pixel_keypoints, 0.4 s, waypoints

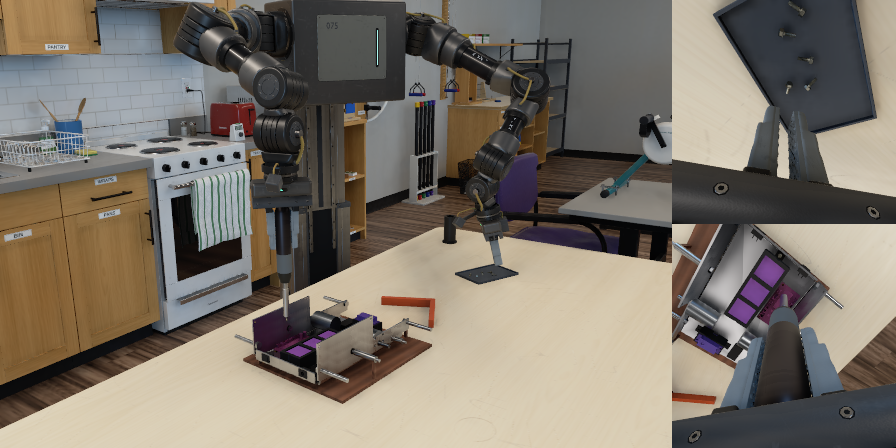R -101 34 1225, 2 96 27, -98 6 -16, 30. L 443 98 1755, 25 94 22, 12 -25 96, 10. Base. Camera 602, -2 -97 -26

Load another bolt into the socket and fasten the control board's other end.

R445470510453560507442561511 L651495501659553503660559499 B500500500
